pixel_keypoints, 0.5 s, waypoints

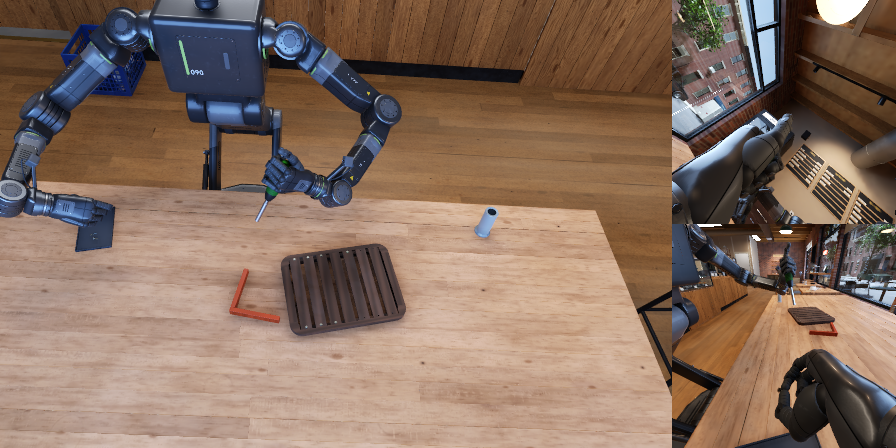R -632 -47 1268, 23 4 97, 95 20 -24, 0, tips 18 42 106, 20 54 108, 6 45 63, -10 43 56, -22 42 51. L -172 -175 1129, -78 -63 -2, 27 -36 89, 0, tips 65 -95 79, 22 -35 69, 5 -32 66, -11 -28 60, -28 -39 73. Base. Camera 1881, 6 -61 -79

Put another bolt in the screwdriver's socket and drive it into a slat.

R236488482280472469284477466t500506497i501495497m500500500r500500500l500500500 L379403452354351482348351483t499499500i500498494m500496493r499498496l500500497 B500500500
